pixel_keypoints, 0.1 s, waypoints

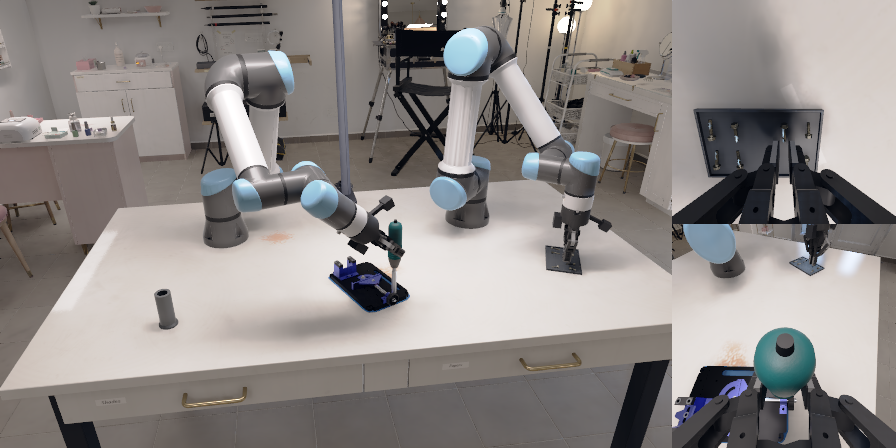R 141 58 1278, 65 41 64, 53 36 -77, 35. L 676 84 1488, 3 90 43, -32 42 -85, 10. Camera 785, -3 -90 -44

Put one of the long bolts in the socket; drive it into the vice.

R525504500549528497560539503 L736486500729545500729538500
